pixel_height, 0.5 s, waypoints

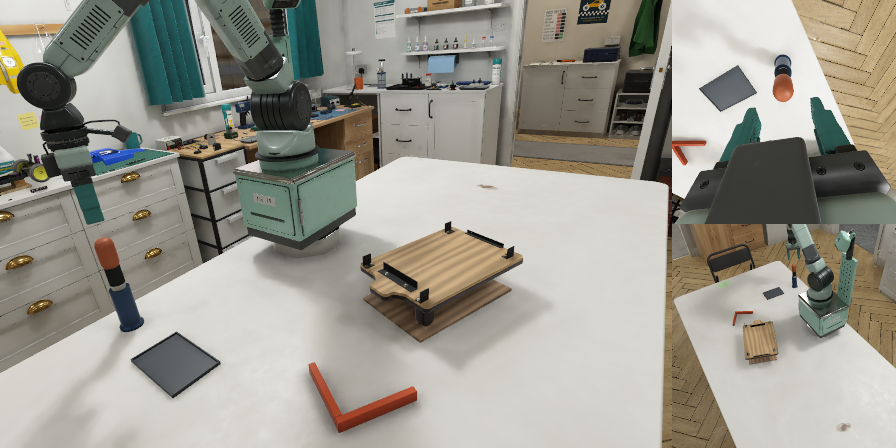R -477 253 703, -1 100 0, -55 0 83, 62. Camera 517, -3 41 91, 100 8 0

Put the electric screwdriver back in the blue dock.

done
